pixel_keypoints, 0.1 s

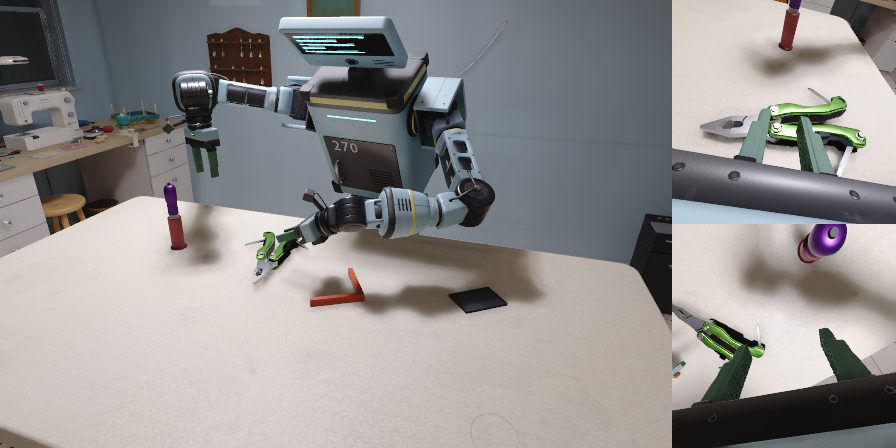R -367 -152 1250, 5 92 38, -69 -24 68, 75. L -133 29 1153, -82 25 52, 42 -36 83, 30. Base. Camera 601, 0 -91 -40

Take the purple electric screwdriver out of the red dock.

R348351490361420492347409493 L485497500453510500444520500
